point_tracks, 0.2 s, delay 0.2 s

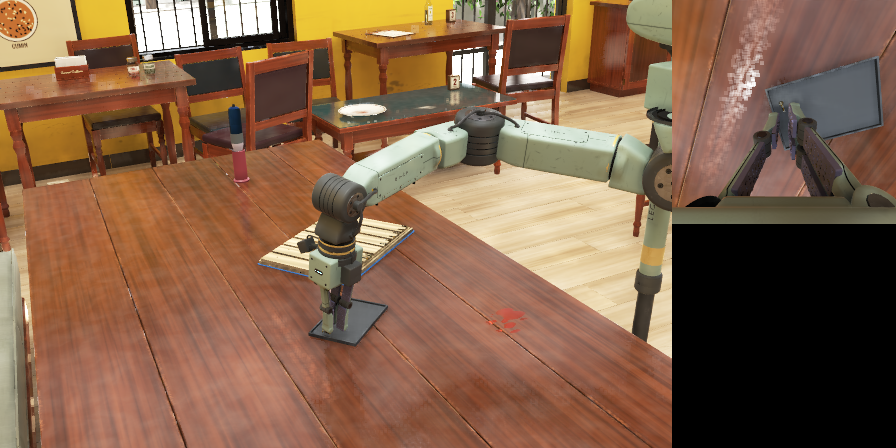R -6 174 1266, -5 88 47, 68 -31 66, 11. Base. Camera 690, -5 -92 -39
0: (334.8, 262.3, 1.210)
1: (325.6, 322.7, 1.256)
2: (337.4, 315.7, 1.277)
base: (0.000, 0.000, 0.000)

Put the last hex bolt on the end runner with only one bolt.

0: (324.0, 261.3, 1.225)
1: (315.4, 320.9, 1.271)
2: (327.0, 314.1, 1.291)
